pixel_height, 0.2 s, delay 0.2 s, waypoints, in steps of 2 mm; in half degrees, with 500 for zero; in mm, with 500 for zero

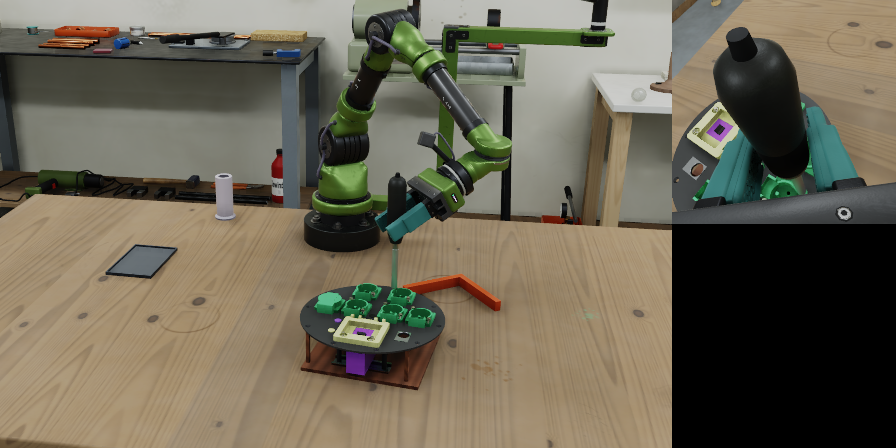R 93 514 1322, -80 50 -32, -36 1 93, 36. Camera 1466, 0 36 93, 100 -1 0

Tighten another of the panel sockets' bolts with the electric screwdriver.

R389227474500500500464
